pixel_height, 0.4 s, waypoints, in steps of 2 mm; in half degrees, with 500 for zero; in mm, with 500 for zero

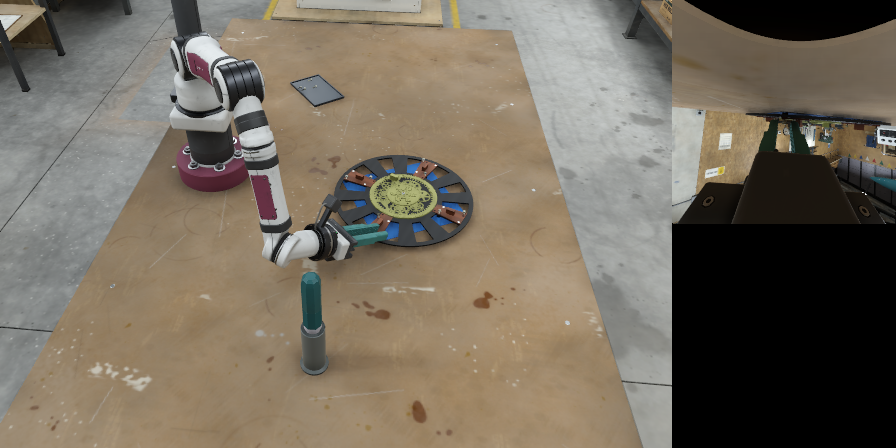R 87 778 791, 74 38 55, -59 -1 80, 17. Camera 1563, 0 69 72, 100 0 0

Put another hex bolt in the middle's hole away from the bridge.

R377228396500500500497
